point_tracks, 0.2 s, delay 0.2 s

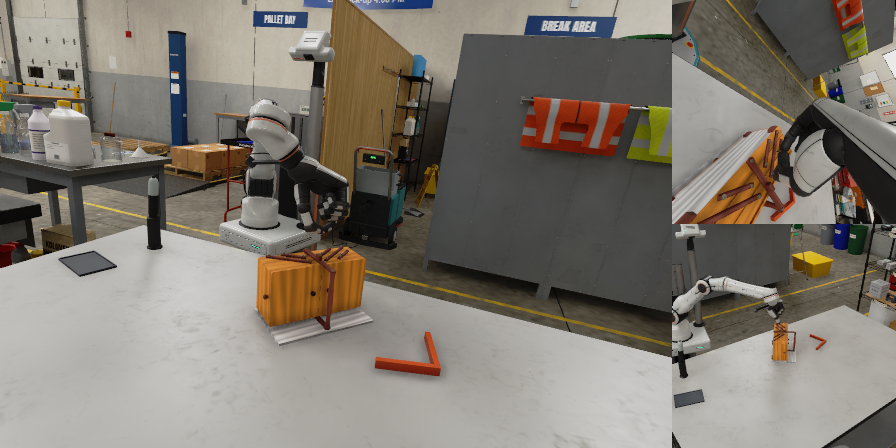R -28 26 945, 16 99 -1, 70 -11 71, 0, tips 25 55 155, 27 76 157, 9 62 101, -14 58 89, -30 56 81. Base. Camera 503, 10 -95 -30
0: (315.7, 185.7, 0.946)
1: (320.6, 233.9, 0.938)
2: (326.4, 232.9, 0.952)
3: (0.025, 0.055, 0.155)
4: (0.027, 0.076, 0.157)
5: (0.009, 0.062, 0.101)
6: (-0.014, 0.058, 0.089)
7: (-0.030, 0.056, 0.081)
base: (0.000, 0.000, 0.000)

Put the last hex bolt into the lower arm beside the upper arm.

0: (334.4, 193.0, 0.950)
1: (343.6, 240.4, 0.938)
2: (349.0, 239.0, 0.952)
3: (0.025, 0.056, 0.154)
4: (0.027, 0.076, 0.156)
6: (-0.014, 0.058, 0.090)
7: (-0.030, 0.056, 0.080)
